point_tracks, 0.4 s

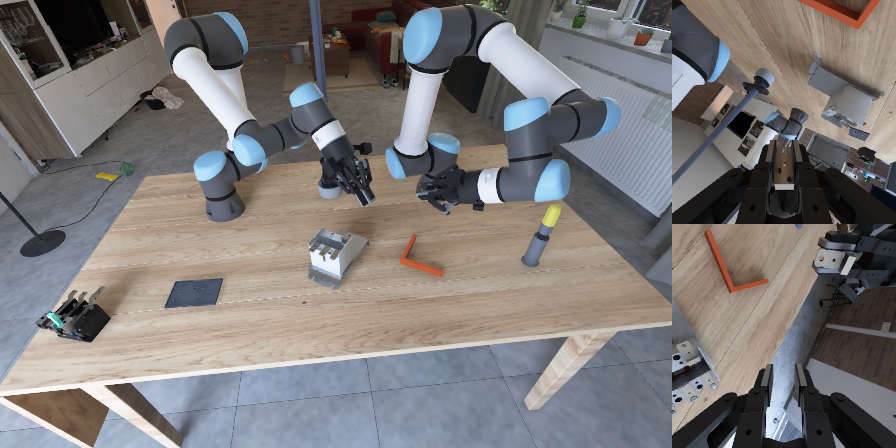R 71 -73 803, 52 85 9, 47 -20 -86, 24. L 234 -84 820, -63 -1 77, -34 90 -27, 17. Camera 760, -6 -76 -65
0: (338.2, 152.2, 0.793)
1: (358.4, 196.2, 0.822)
2: (368.1, 191.3, 0.784)
10: (471.8, 186.4, 0.727)
11: (424.7, 196.4, 0.815)
12: (428.5, 183.9, 0.825)

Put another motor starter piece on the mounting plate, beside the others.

0: (338.2, 152.2, 0.793)
1: (358.4, 196.2, 0.822)
2: (368.0, 191.3, 0.784)
10: (434.3, 206.2, 0.723)
11: (391.5, 207.9, 0.812)
12: (395.5, 202.8, 0.821)
